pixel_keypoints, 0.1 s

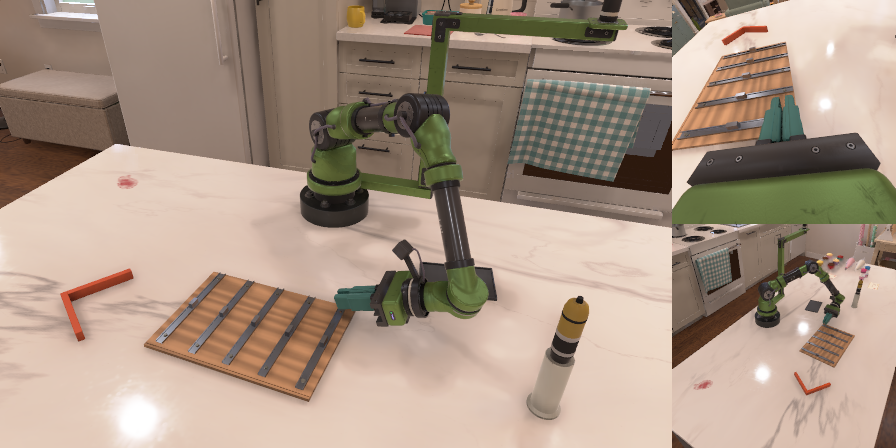R 15 135 882, -88 9 47, 36 -50 79, 6. Camera 632, -1 -84 -54

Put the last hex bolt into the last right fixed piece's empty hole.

R569610498505616503509606497
